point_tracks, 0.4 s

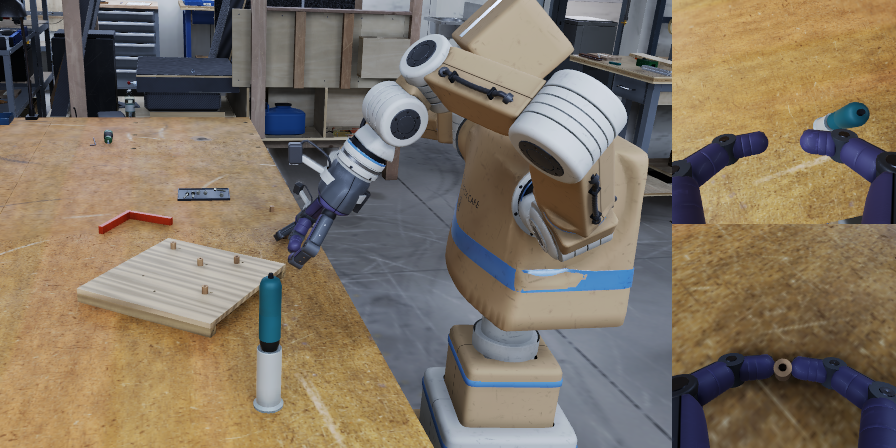R -136 29 1819, -68 43 59, 52 -28 81, 10, tips 0 -15 129, 0 12 129. L -61 45 957, -57 78 26, -6 -36 93, 23, tips 0 20 130, 0 -19 131. Base. Camera 1440, 5 -93 -35
0: (312.7, 214.0, 1.748)
1: (277.6, 236.3, 1.806)
2: (284.7, 232.8, 1.831)
3: (0.000, -0.015, 0.129)
4: (0.000, 0.012, 0.129)
10: (340.8, 185.8, 0.926)
11: (289.2, 250.8, 0.977)
12: (289.2, 263.6, 0.937)
13: (0.000, 0.020, 0.130)
14: (0.000, -0.019, 0.131)
base: (0.000, 0.000, 0.000)

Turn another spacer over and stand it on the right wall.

0: (312.8, 213.9, 1.747)
1: (278.9, 235.6, 1.810)
2: (283.5, 233.4, 1.826)
3: (0.000, -0.012, 0.129)
4: (0.000, 0.009, 0.128)
10: (340.9, 185.6, 0.926)
11: (289.3, 250.7, 0.977)
12: (289.4, 263.5, 0.938)
